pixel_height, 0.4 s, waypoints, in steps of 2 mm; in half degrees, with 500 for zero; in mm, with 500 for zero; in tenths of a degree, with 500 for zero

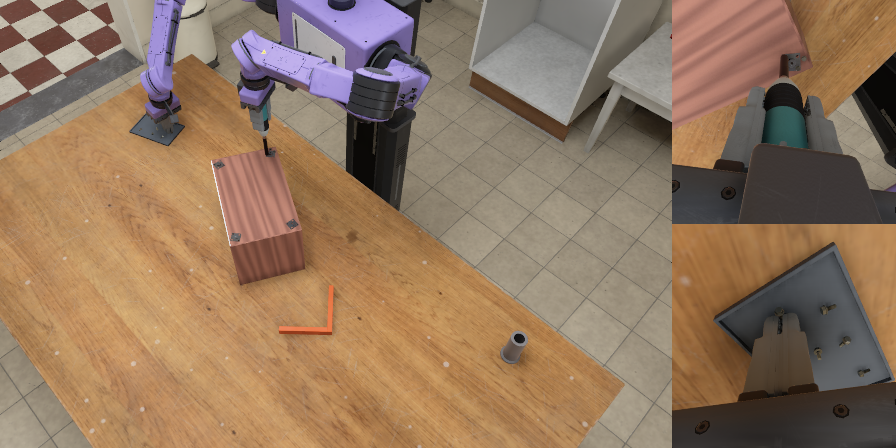R -538 1345 1355, -9 99 9, -73 0 -69, 2. L -188 1049 1081, 0 100 0, 35 0 94, 31. Base. Camera 2122, 0 81 59, 100 0 0

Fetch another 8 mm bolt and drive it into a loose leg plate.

R168124404488501491499 L261122533500500500469 B500500500
